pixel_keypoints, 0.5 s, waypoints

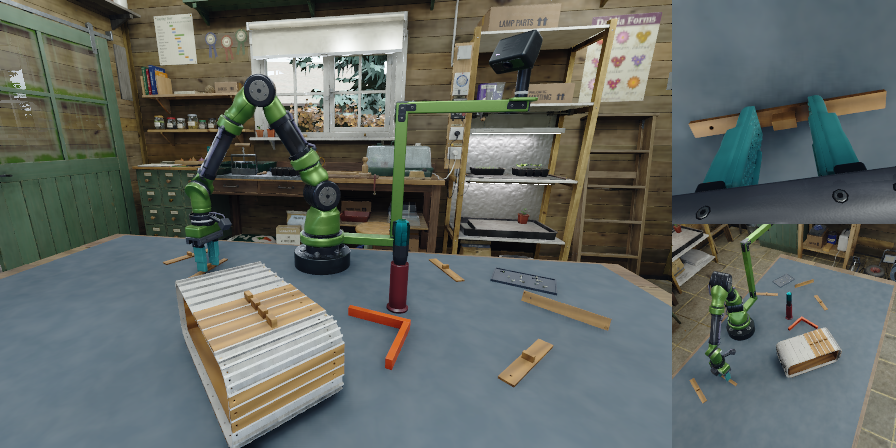R -372 116 903, 0 97 26, -31 25 -92, 40. Camera 366, 0 -97 -26

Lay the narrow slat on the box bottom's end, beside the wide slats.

R368500500375556481370561521
